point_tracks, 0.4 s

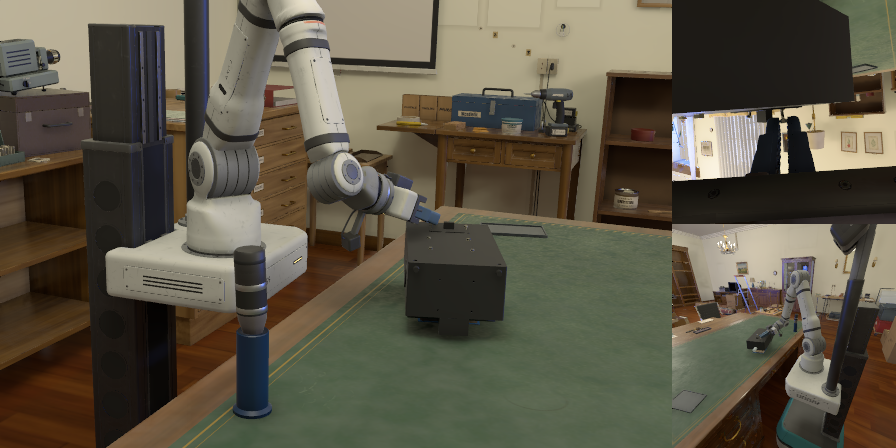R 162 -13 1428, 73 26 63, -59 -21 78, 6. Base. Camera 461, 3 -97 -24
0: (380.2, 196.0, 1.352)
1: (433.7, 217.2, 1.417)
2: (423.4, 214.2, 1.438)
base: (0.000, 0.000, 0.000)

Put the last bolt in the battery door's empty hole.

0: (379.4, 196.7, 1.350)
1: (431.9, 217.4, 1.417)
2: (424.0, 215.1, 1.433)
